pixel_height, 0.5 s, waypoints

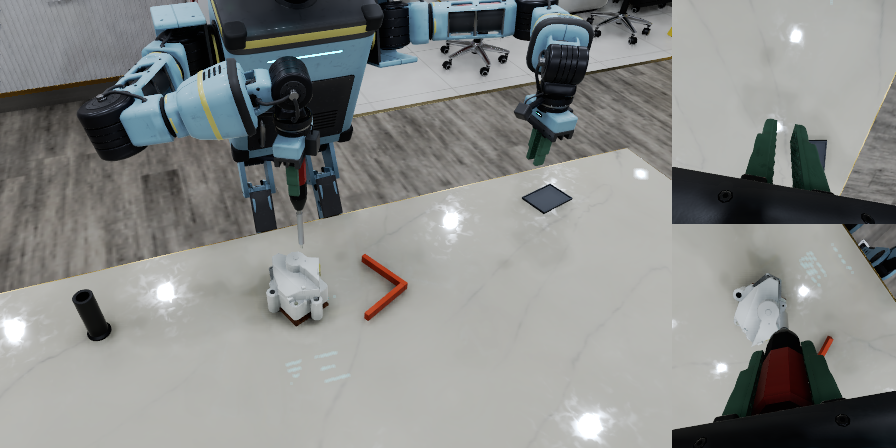R -75 618 813, 0 100 0, 19 0 98, 33. L 429 643 938, -1 100 -1, -31 0 95, 15. Camera 910, 0 67 75, 100 0 0

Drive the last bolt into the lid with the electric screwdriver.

R297185282500500500487 L535155267
